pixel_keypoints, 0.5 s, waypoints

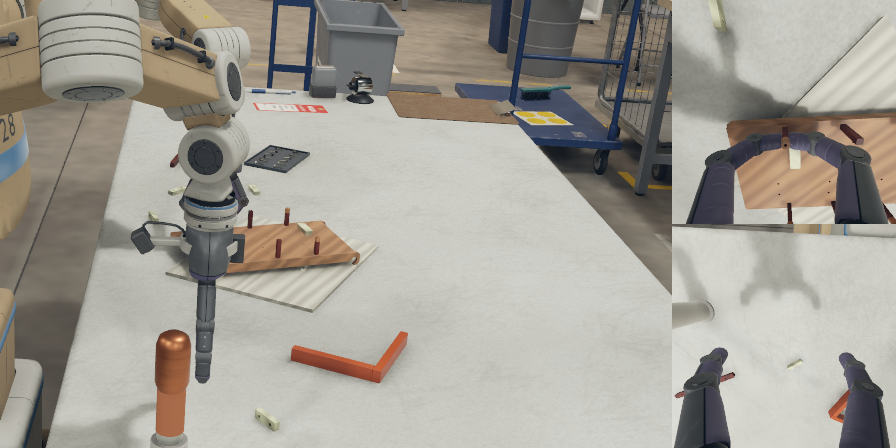R -156 136 1298, -10 93 36, -11 -37 92, 126, tips 0 -74 146, 0 74 147. L -212 3 1882, -9 93 36, 91 -7 41, 1, tips 0 10 130, 0 -7 130. Base. Camera 739, 9 -93 -36

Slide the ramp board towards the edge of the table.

R373530500367715500367629500t500500500i500500500 L359399497361497497352498498t500486491i500520486
